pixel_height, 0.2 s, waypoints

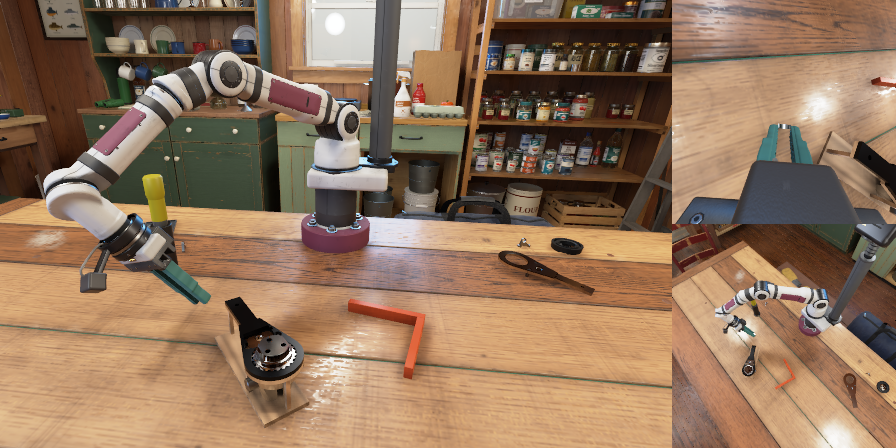R -231 362 549, 49 83 27, 82 -34 -45, 15. Camera 395, 0 38 93, 100 -1 0

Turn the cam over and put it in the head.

R198296031541550499495
